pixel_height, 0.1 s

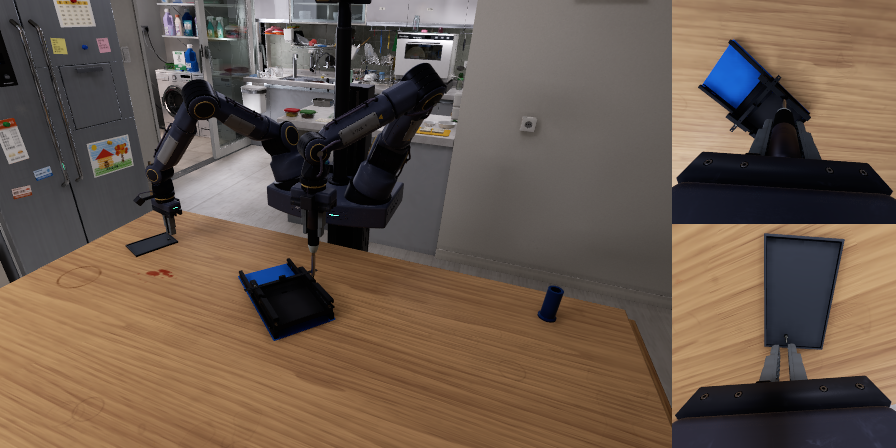R -579 683 1249, 0 100 0, -80 0 59, 11. L -48 494 923, -1 100 0, 92 0 -38, 32. Base. Camera 723, 1 46 89, 100 -3 0

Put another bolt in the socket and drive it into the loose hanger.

R170229039 L315232218500500500490 B500500500
